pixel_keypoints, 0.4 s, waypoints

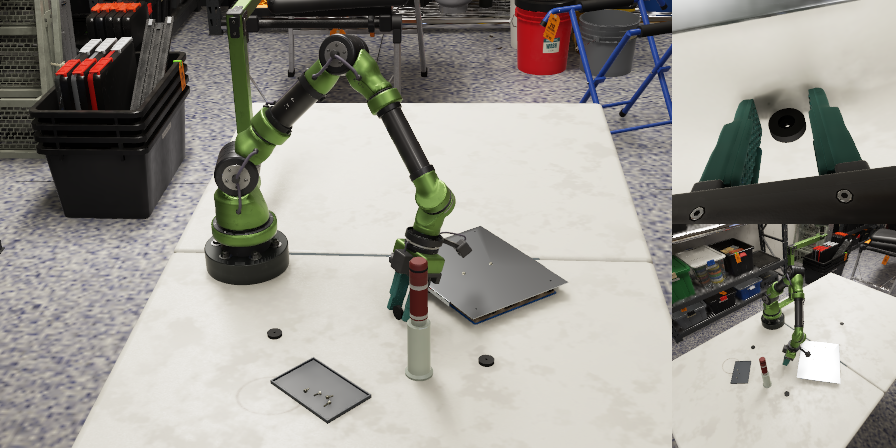R 123 157 1829, -25 92 30, 52 38 -76, 38. Camera 1019, -4 -88 -47

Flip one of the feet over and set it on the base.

R591536505559614501576635501
